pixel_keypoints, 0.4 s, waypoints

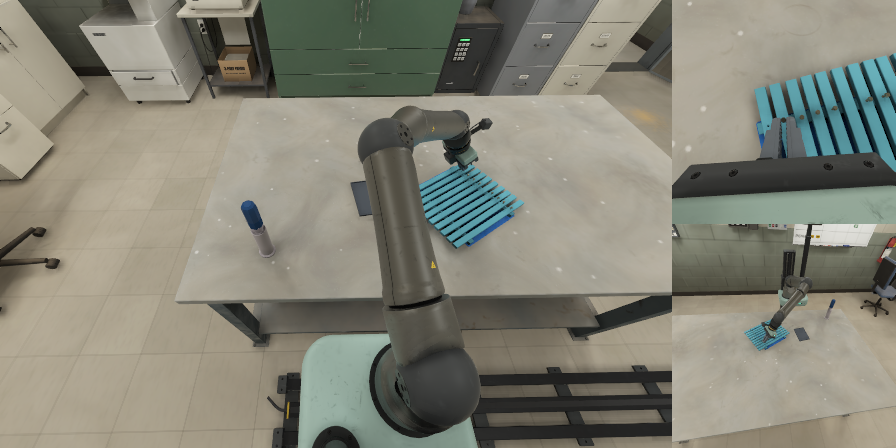R 436 -201 898, 50 32 81, 39 75 -53, 6. Base. Camera 675, 0 -57 -82

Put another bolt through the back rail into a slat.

R621385505623411501625415508
